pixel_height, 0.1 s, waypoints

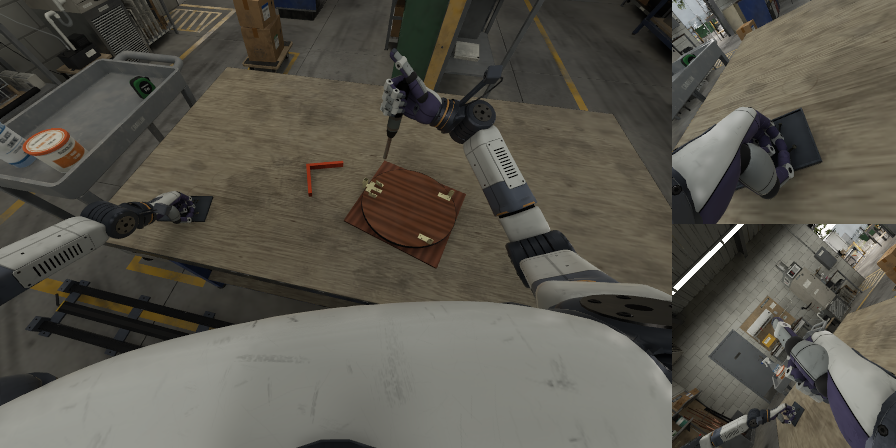R 89 277 462, -91 -10 -41, -39 -16 91, 0, tips 68 94 80, 22 37 68, 6 32 60, -11 29 57, -27 37 69. L -454 608 381, 22 97 10, 11 8 -99, 0, tips 18 -41 106, 19 -53 108, 7 -44 74, -10 -40 66, -22 -39 59. Base. Camera 607, 0 87 50, 100 0 0

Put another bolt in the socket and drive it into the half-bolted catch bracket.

R378096331501500500500t496502500i500501496m500504497r499502495l500501497 L192214000500502500500t500497498i500503499m500500495r500500495l500499496 B500500500
